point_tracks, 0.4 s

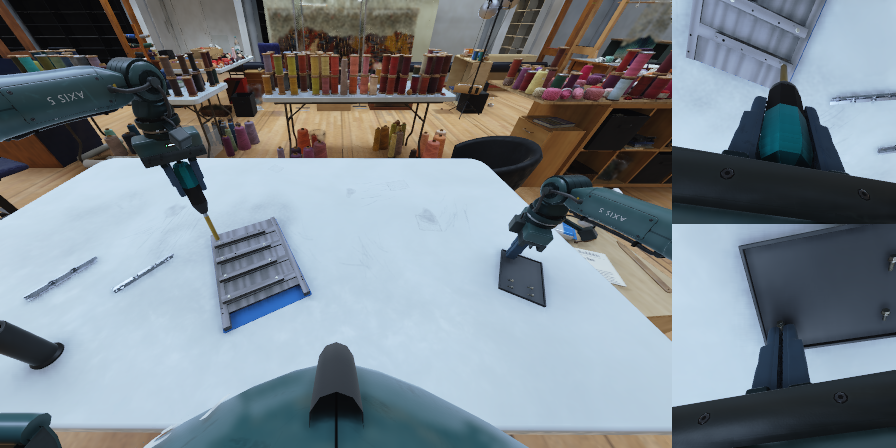R 485 80 617, 0 73 68, -47 60 -65, 2. L -331 -84 513, 0 75 66, -80 40 -45, 33. Base. Head 0 42. Camera 492, 0 -74 -67
0: (538.1, 219.8, 0.536)
1: (510.9, 249.5, 0.624)
2: (511.3, 254.9, 0.610)
10: (164.2, 133.1, 0.434)
11: (177.7, 190.1, 0.501)
12: (203.2, 182.6, 0.525)
base: (0.000, 0.000, 0.000)
head: (0.001, 0.732)

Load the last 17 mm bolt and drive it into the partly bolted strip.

0: (530.8, 210.2, 0.513)
1: (495.3, 242.1, 0.601)
2: (498.7, 247.6, 0.586)
10: (171.0, 106.9, 0.392)
11: (193.9, 170.4, 0.468)
12: (204.1, 167.6, 0.477)
